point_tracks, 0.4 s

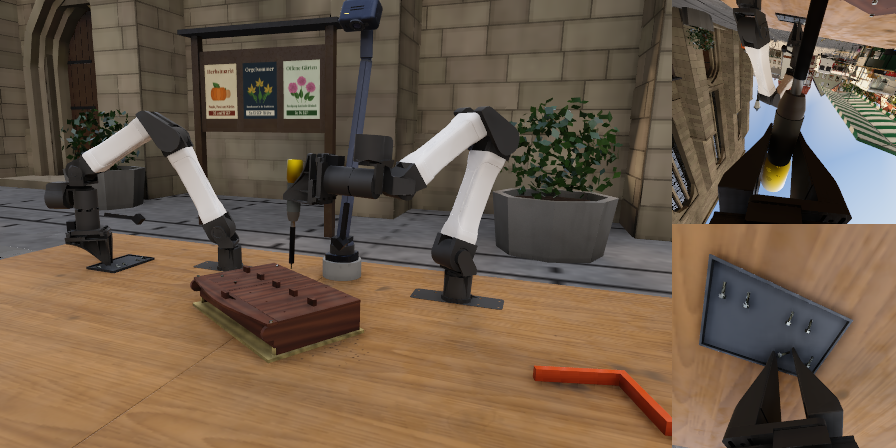R -617 98 1311, -1 98 19, 23 19 -96, 21. L -93 -58 1019, -88 -14 46, -48 12 -87, 29. Camera 368, 1 -98 -19
0: (104.5, 215.7, 1.288)
1: (109.7, 257.2, 1.331)
2: (106.3, 261.1, 1.291)
10: (341.2, 202.0, 0.964)
11: (284.5, 196.3, 0.998)
12: (297.5, 194.6, 1.041)

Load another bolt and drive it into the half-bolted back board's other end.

0: (104.9, 212.7, 1.291)
1: (108.3, 254.3, 1.332)
2: (106.6, 258.0, 1.295)
10: (341.3, 202.1, 0.964)
11: (285.2, 196.3, 1.000)
12: (296.9, 194.8, 1.039)
